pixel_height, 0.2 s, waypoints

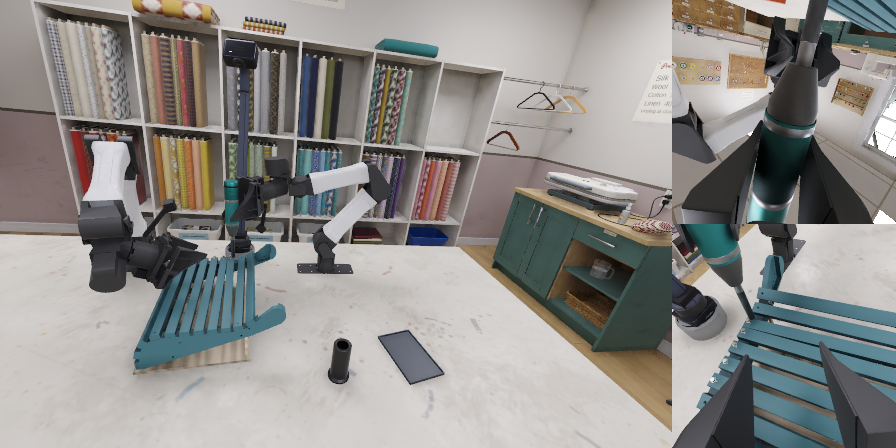R -311 383 683, 66 51 55, 66 -6 -75, 62. L -263 327 788, -64 10 -77, 77 0 -64, 37. Camera 556, 4 37 93, 99 -11 0

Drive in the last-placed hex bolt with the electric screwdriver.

R197249173500500500500 L229215231500500500490
